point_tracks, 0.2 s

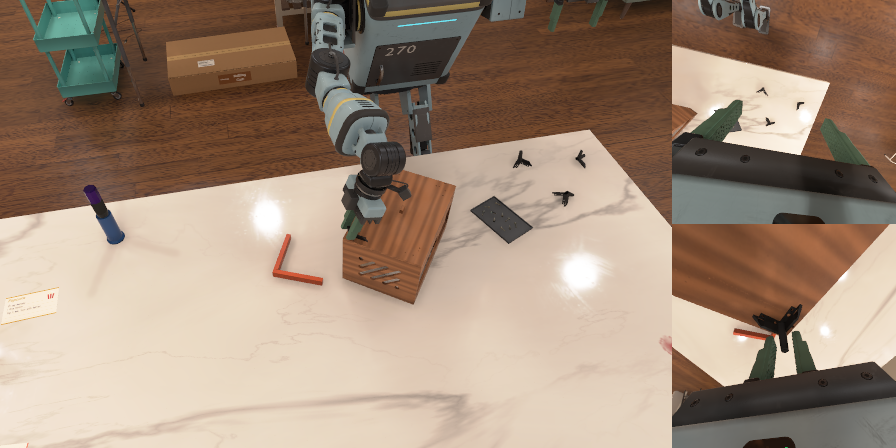R 30 13 1159, -32 70 64, 35 71 -61, 23. L 634 -536 1342, 1 65 76, 98 -16 12, 110. Base. Camera 1082, -1 -65 -76
0: (366.8, 190.0, 1.082)
1: (344.8, 221.8, 1.172)
2: (351.7, 235.4, 1.145)
10: (589.1, -23.3, 1.250)
11: (594.3, 19.9, 1.350)
12: (549.5, 25.1, 1.334)
base: (0.000, 0.000, 0.000)

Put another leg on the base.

0: (367.8, 187.8, 1.077)
1: (345.6, 219.9, 1.167)
2: (352.6, 233.5, 1.141)
10: (589.0, -23.2, 1.250)
11: (594.3, 20.0, 1.350)
12: (549.5, 25.2, 1.334)
